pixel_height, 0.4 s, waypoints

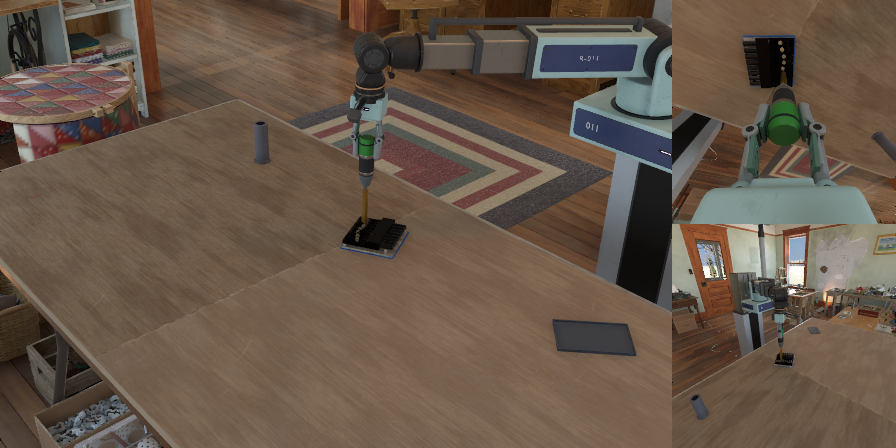R 64 818 1737, -3 100 1, -94 -3 33, 35. Base. Camera 1040, 0 50 86, 100 1 0

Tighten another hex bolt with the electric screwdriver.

R377151222504500514486
